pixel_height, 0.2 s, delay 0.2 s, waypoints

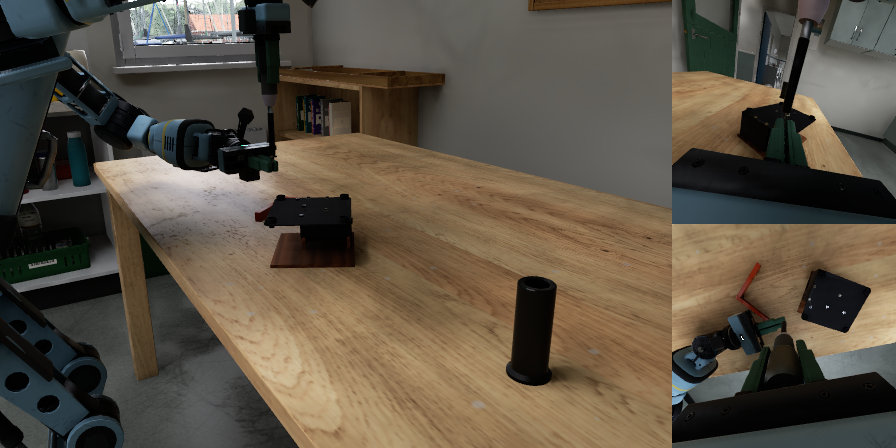R -124 63 1064, -1 100 0, 49 0 -87, 35. L -132 230 1069, 56 0 -83, -83 0 -56, 2. Base. Camera 356, -1 31 95, 100 2 0

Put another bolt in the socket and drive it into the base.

R267075293500500499465 L268162131500500500503 B500500500
